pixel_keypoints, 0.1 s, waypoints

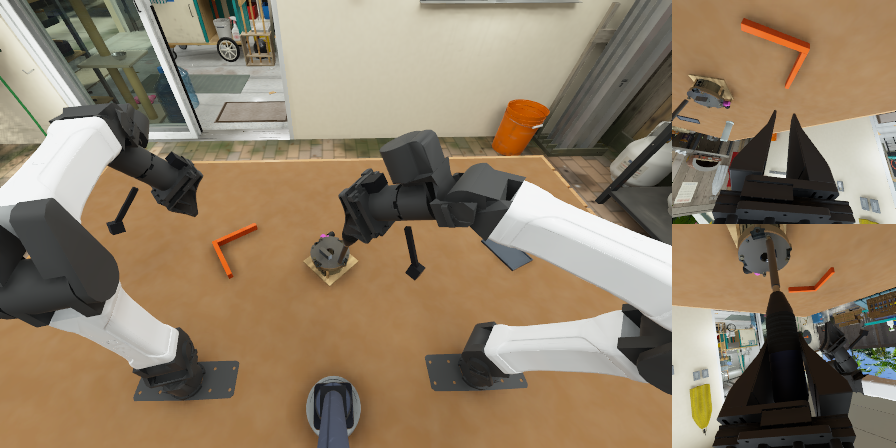R 36 3 542, -64 1 77, -61 60 -52, 37. L -337 -31 638, 38 32 87, -65 -57 50, 21. Camera 1403, 0 -66 -75

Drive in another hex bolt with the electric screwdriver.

R568502506524492499511513509 L304445501352471500358486500
